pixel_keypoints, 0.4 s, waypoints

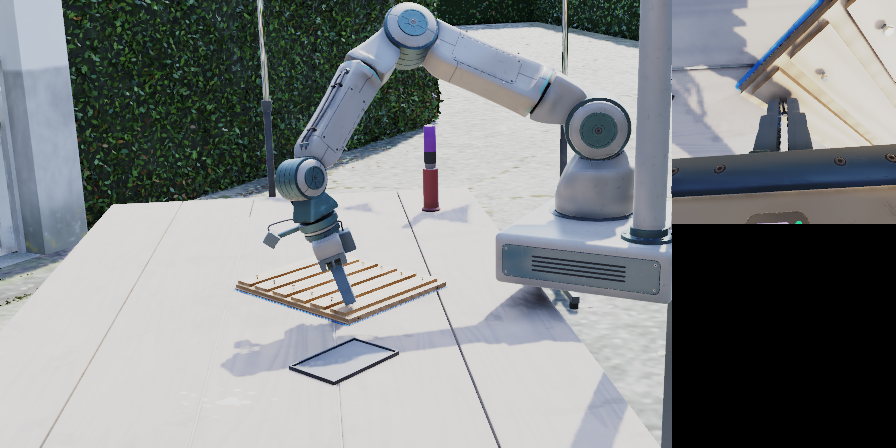R 21 126 1655, 36 90 25, -6 -24 97, 6. Base. Camera 574, -4 -97 -25

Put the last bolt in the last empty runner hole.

R477523500510612502509606499
